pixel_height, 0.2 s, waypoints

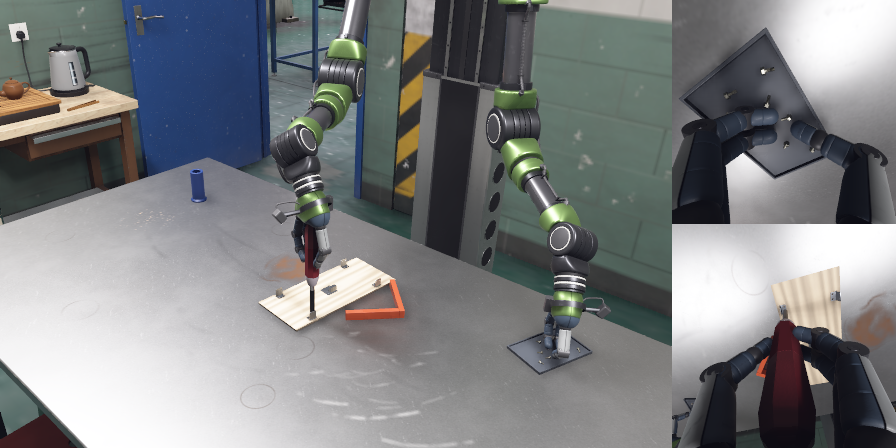R -38 674 1145, 1 100 -1, -55 1 84, 19, tips 0 -18 145, 12 18 146, -12 18 146. L 465 832 1036, -4 100 -3, -17 -3 -99, 12, tips 0 15 130, 12 -14 131, -12 -14 130. Base. Camera 836, 1 46 89, 100 -2 0

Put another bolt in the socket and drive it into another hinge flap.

R311256162500500500486t500518492i500484493m500483493 L553354000501500500505t500505504i500499500m500501500 B500500500
